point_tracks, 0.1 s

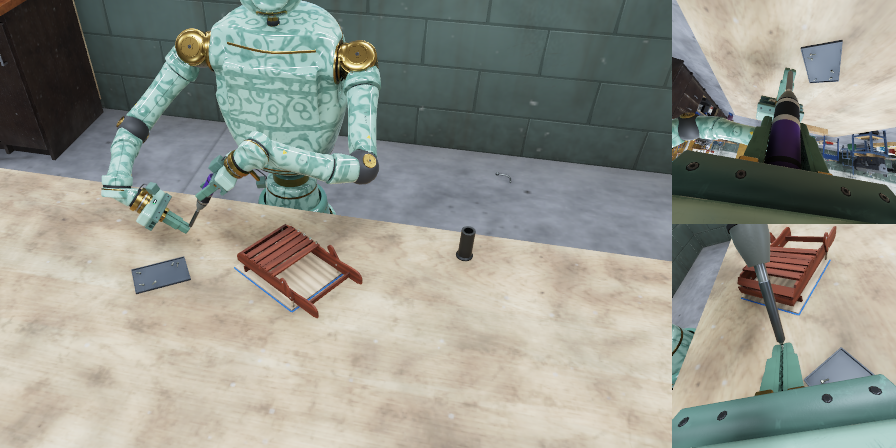R -416 10 1713, 80 52 30, -13 64 -76, 2. L -345 -87 1619, -74 45 51, -13 64 -76, 32. Base. Camera 1214, 0 -76 -65
0: (145.6, 203.4, 1.677)
1: (185.5, 224.0, 1.722)
2: (183.0, 229.1, 1.705)
10: (232.5, 167.1, 1.558)
11: (199.5, 195.8, 1.599)
12: (205.4, 183.9, 1.638)
base: (0.000, 0.000, 0.000)

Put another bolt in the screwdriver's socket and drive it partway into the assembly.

0: (146.2, 203.0, 1.676)
1: (186.1, 223.8, 1.719)
2: (183.8, 228.4, 1.704)
10: (232.3, 167.1, 1.558)
11: (201.2, 192.1, 1.611)
12: (203.6, 187.4, 1.627)
